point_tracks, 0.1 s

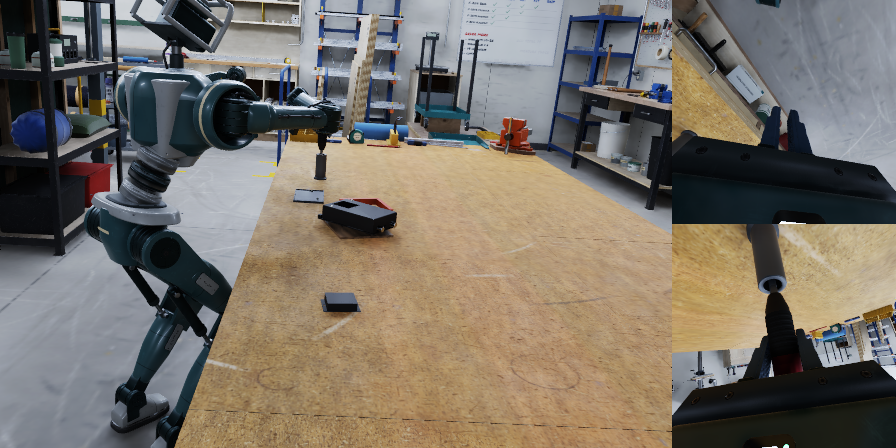R -44 -330 2195, 40 43 81, -82 -22 53, 33. L -366 -327 2208, -7 95 29, -72 -25 65, 12. Base. Camera 511, 6 -95 -30
0: (308.5, 112.8, 2.099)
1: (329.0, 133.0, 2.181)
2: (317.0, 130.9, 2.209)
10: (235.2, 100.0, 2.172)
11: (232.0, 132.7, 2.218)
12: (237.3, 134.0, 2.197)
base: (0.000, 0.000, 0.000)

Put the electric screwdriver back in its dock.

0: (308.5, 116.0, 2.101)
1: (325.2, 135.4, 2.193)
2: (320.7, 134.6, 2.203)
10: (235.1, 100.0, 2.172)
11: (231.9, 132.7, 2.218)
12: (237.3, 134.0, 2.197)
